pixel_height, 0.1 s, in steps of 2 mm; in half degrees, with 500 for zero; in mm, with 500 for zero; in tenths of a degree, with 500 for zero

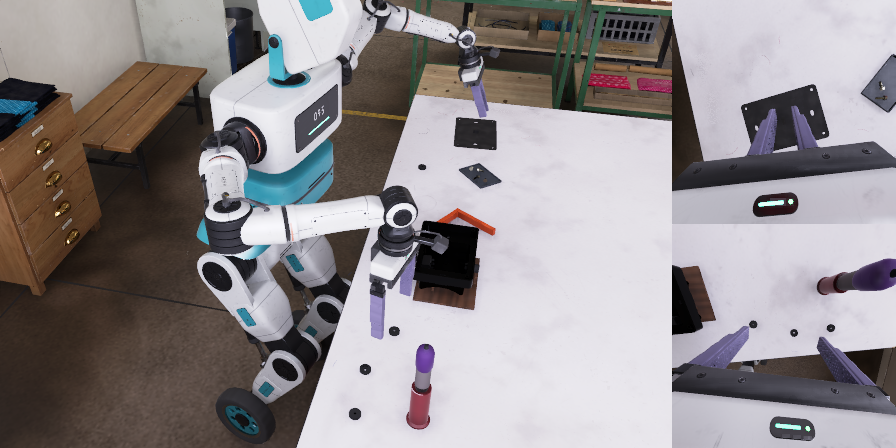R 110 958 964, 1 100 -1, -47 0 -88, 128. L 482 1029 1961, 34 94 -8, -32 3 -95, 28. Base. Camera 1883, 0 61 79, 100 0 0

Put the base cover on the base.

R391309463 L477117410498488505500 B500500500
